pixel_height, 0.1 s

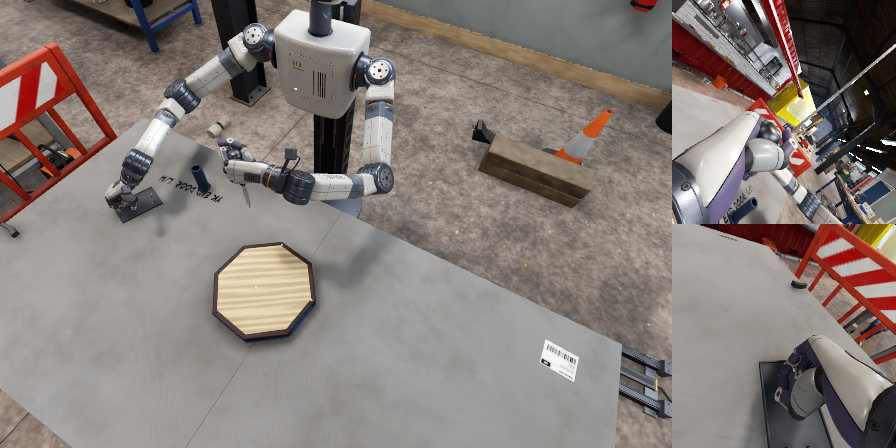R -695 1031 695, 1 99 -17, -99 -1 -11, 0, tips 18 39 106, 19 51 108, 7 45 63, -10 43 56, -22 42 51. L -251 634 643, -56 -5 83, 82 14 56, 0, tips 36 -66 101, 19 -35 72, 6 -34 72, -9 -29 68, -21 -28 67. Base. Camera 1048, 4 84 54, 100 -5 0

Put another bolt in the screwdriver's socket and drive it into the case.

R128208032500482500501t500504498i500496498m500500500r500500500l501500500 L225142414499500500500t498495497i501492483m500489485r499487487l499487478 B500500500
